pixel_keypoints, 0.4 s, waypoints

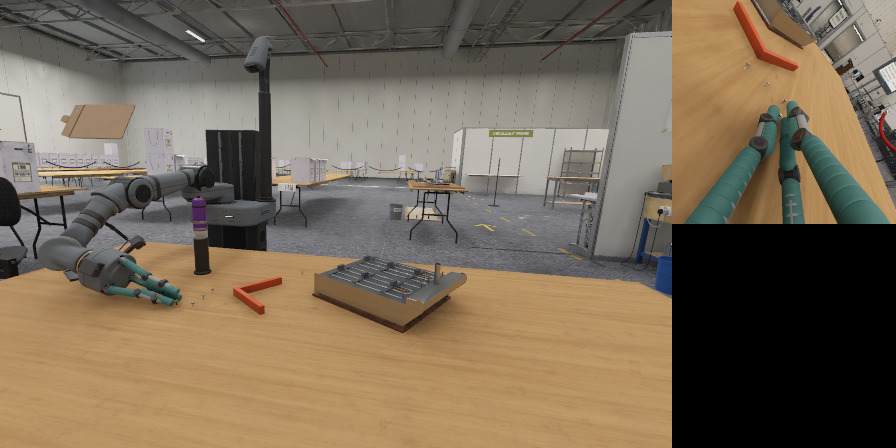R -369 162 719, 94 32 -13, 28 -93 -25, 14. Base. Camera 1086, 2 -98 -19

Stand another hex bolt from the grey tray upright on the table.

R285570500330611503333581496 B500501500
